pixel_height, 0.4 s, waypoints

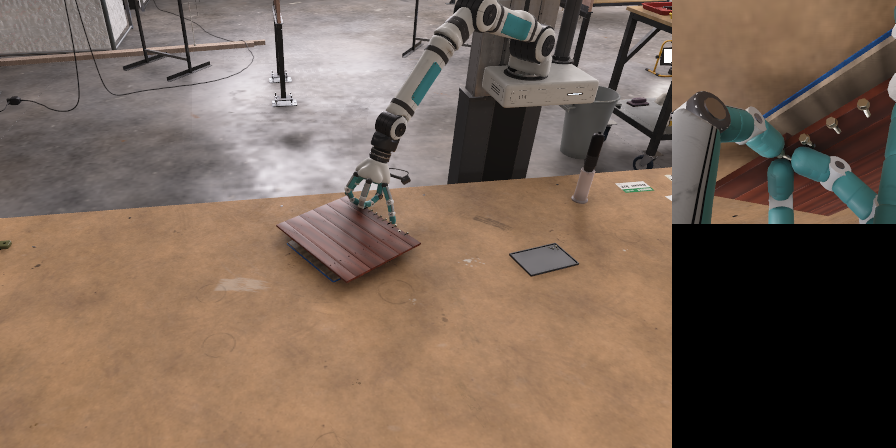R 73 832 1318, -32 91 -26, -72 -41 -56, 10, tips 0 -14 131, 101 -33 138, 9 9 130, -9 8 130, -101 -33 138. Base. Camera 864, 0 56 83, 100 0 0

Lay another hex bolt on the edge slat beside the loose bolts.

R358198060500499500511t500496502i512496490m501506502r498507503l489496491 B500500500
